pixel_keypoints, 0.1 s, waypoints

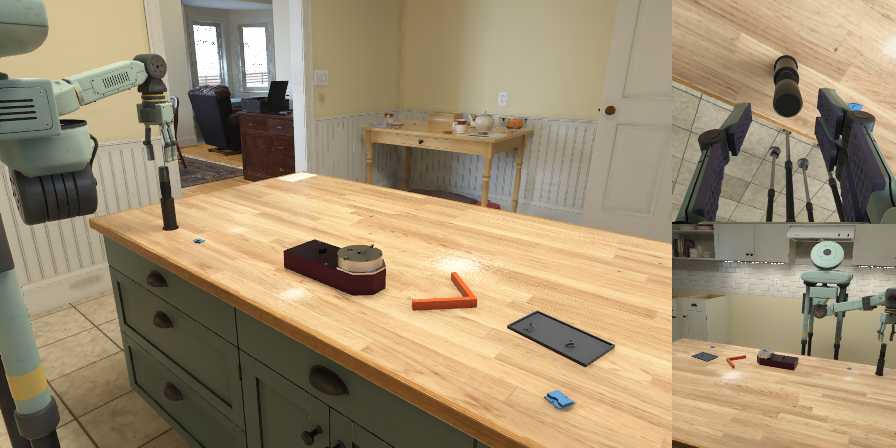R -516 -203 1353, 1 95 32, 96 8 -27, 56. Base. Camera 1222, -1 -95 -32

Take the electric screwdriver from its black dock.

R321339501315400501337402501 B500500500
